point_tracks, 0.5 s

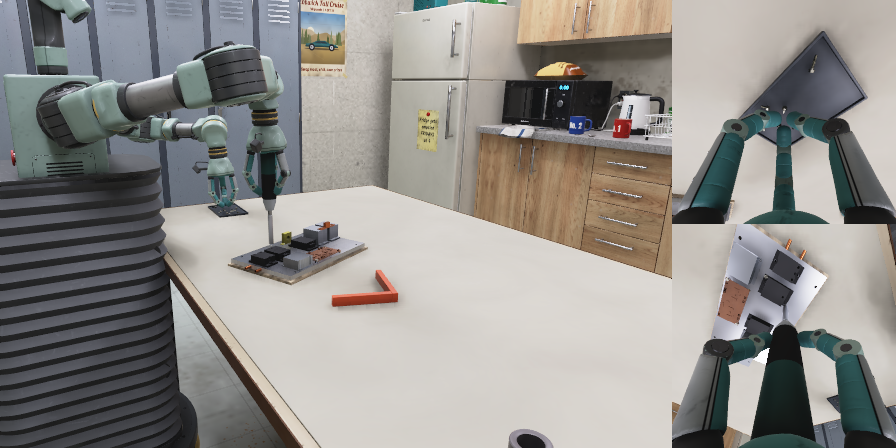R -157 -85 1195, 3 95 31, -80 -16 58, 26, tips 0 -22 145, 21 13 146, -14 9 145. L -367 -72 1669, 9 97 24, -22 -22 95, 8, tips 0 12 146, 11 -6 147, -10 -6 147. Base. Camera 421, 1 -96 -27
0: (265.2, 136.3, 1.158)
1: (276.0, 188.3, 1.181)
2: (262.0, 185.9, 1.208)
3: (0.000, -0.022, 0.145)
4: (0.021, 0.013, 0.146)
5: (-0.014, 0.009, 0.145)
10: (218.9, 165.4, 1.640)
11: (224.2, 200.6, 1.683)
12: (224.3, 202.1, 1.656)
13: (0.000, 0.012, 0.146)
14: (0.011, -0.006, 0.147)
15: (-0.010, -0.006, 0.147)
base: (0.000, 0.000, 0.000)

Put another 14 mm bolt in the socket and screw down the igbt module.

0: (266.4, 137.9, 1.157)
1: (274.8, 189.5, 1.185)
2: (265.2, 187.9, 1.203)
3: (0.000, 0.007, 0.128)
4: (-0.014, -0.010, 0.119)
5: (0.019, -0.011, 0.116)
10: (220.0, 170.8, 1.645)
11: (225.4, 205.9, 1.686)
12: (224.4, 207.5, 1.659)
14: (0.011, -0.006, 0.146)
15: (-0.010, -0.006, 0.146)
